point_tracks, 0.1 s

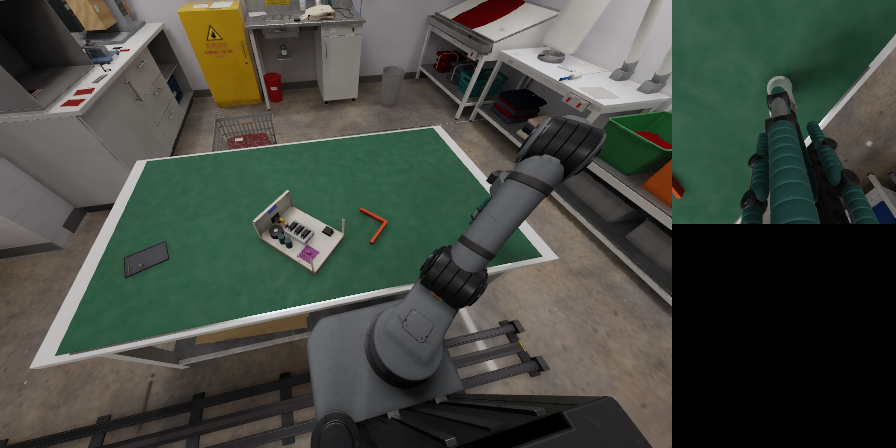R 524 -6 802, -1 60 80, 100 5 -3, 56. Base. Camera 772, 0 -60 -80
0: (501.6, 198.2, 0.706)
1: (470.5, 220.7, 0.803)
2: (492.2, 221.7, 0.801)
base: (0.000, 0.000, 0.000)

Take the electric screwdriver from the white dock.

0: (501.2, 198.6, 0.707)
1: (475.9, 221.3, 0.804)
2: (486.2, 221.8, 0.803)
